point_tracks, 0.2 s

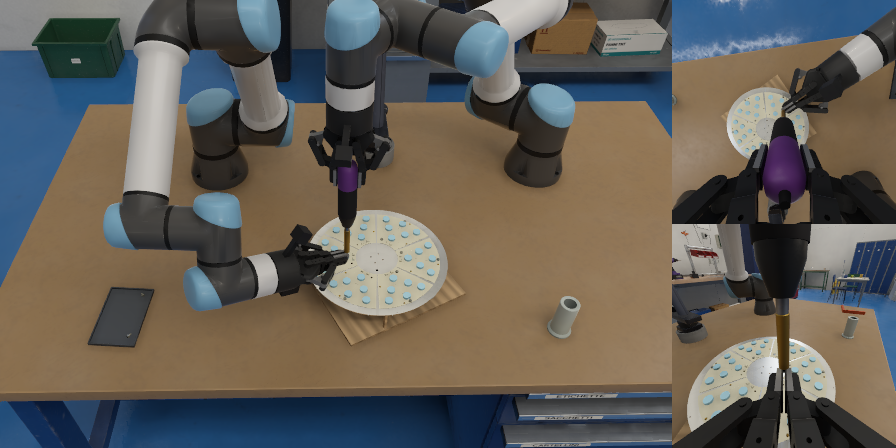R 0 66 1162, 82 -16 55, 52 60 -60, 2. L 21 -87 1033, -1 72 69, -99 -9 8, 35. Camera 1034, 0 -71 -70
0: (281.2, 269.6, 1.096)
1: (332.0, 253.7, 1.169)
2: (337.8, 260.8, 1.156)
10: (348.5, 113.6, 0.949)
11: (331.1, 171.3, 1.035)
12: (362.8, 173.8, 1.030)

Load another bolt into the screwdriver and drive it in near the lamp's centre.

0: (281.2, 269.5, 1.096)
1: (330.0, 251.1, 1.173)
2: (339.9, 263.2, 1.151)
10: (348.6, 113.0, 0.949)
11: (334.0, 171.1, 1.034)
12: (360.1, 173.1, 1.030)
